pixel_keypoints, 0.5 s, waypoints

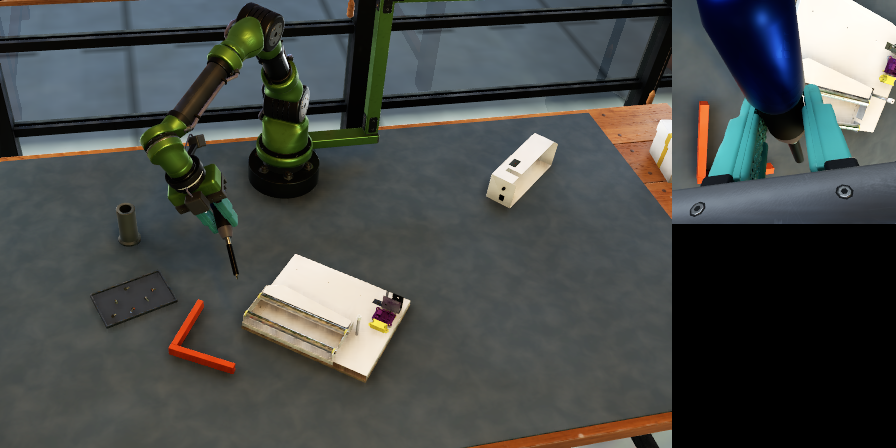R -213 -6 1521, 37 59 71, 92 -32 -22, 30. Camera 1243, 7 -73 -68

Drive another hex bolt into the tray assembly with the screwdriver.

R412465475446508481461509471
